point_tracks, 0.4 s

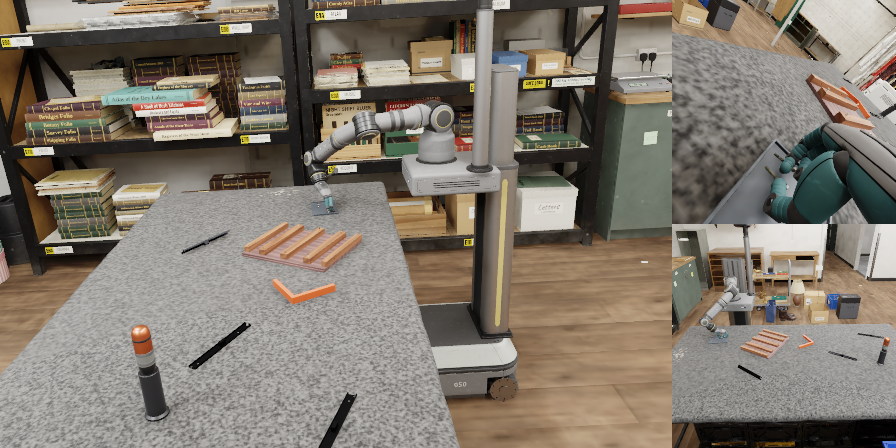R -23 -50 2180, 17 93 32, 19 29 -94, 2, tips 14 29 90, 15 50 91, 5 37 62. Base. Camera 743, -6 -93 -36
0: (323.6, 180.0, 2.141)
1: (328.6, 209.1, 2.191)
2: (329.6, 210.7, 2.170)
3: (0.014, 0.029, 0.090)
4: (0.015, 0.050, 0.091)
5: (0.005, 0.037, 0.062)
base: (0.000, 0.000, 0.000)

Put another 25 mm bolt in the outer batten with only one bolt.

0: (323.7, 181.5, 2.144)
1: (328.7, 210.5, 2.193)
2: (329.7, 212.1, 2.172)
